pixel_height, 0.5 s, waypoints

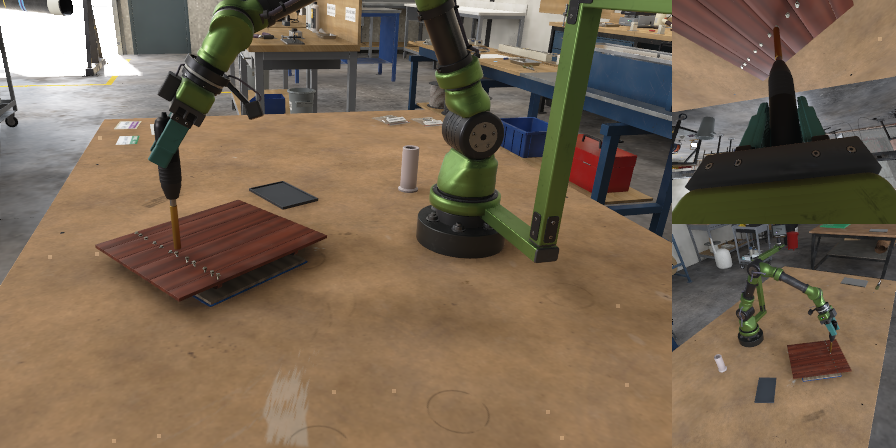R -262 245 829, -53 84 -11, 23 2 -97, 38. Camera 459, 1 40 92, 100 -2 0

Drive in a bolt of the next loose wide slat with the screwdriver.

R161157206500500500462
